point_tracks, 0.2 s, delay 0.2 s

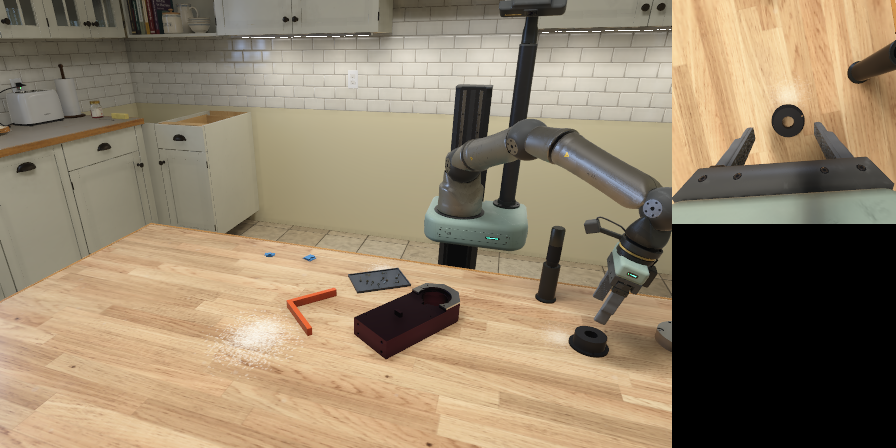R 533 163 894, -22 85 48, 45 -35 82, 84. Base. Camera 608, -2 -92 -38
0: (632.6, 255.5, 0.836)
1: (601.3, 317.7, 0.851)
2: (599.4, 291.8, 0.937)
base: (0.000, 0.000, 0.000)

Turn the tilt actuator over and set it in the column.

0: (640.1, 261.6, 0.856)
1: (610.8, 322.8, 0.854)
2: (587.6, 294.1, 0.950)
